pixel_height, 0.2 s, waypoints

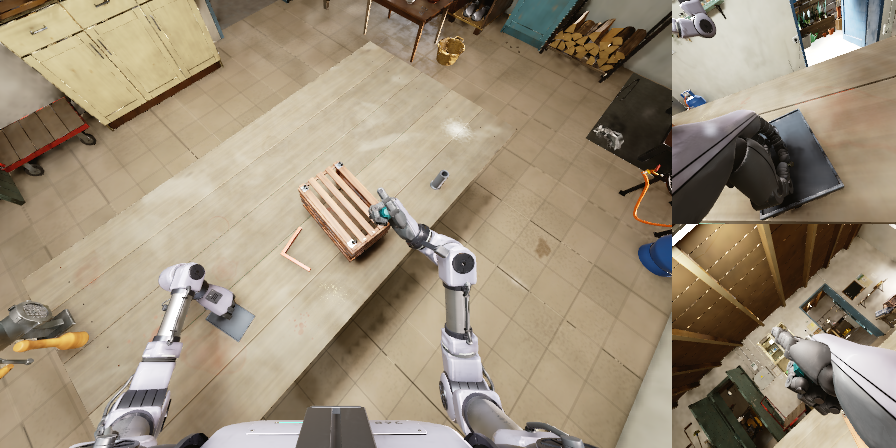R 57 478 201, -99 -4 -14, -12 -32 94, 0, tips 68 94 80, 21 32 66, 5 29 60, -10 27 56, -27 38 70. L -398 864 -3, -9 98 -19, -91 0 41, 0, tips 15 -40 108, 21 -51 110, 5 -44 68, -12 -41 60, -27 -39 55. Base. Head 0 69. Camera 869, 0 93 36, 100 0 0

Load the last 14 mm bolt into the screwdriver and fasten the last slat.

R360216391501500500501t496501500i500502498m500504499r500502496l500500497 L221310025500499500500t500498499i500502499m500500500r500500501l500500501 B500500500
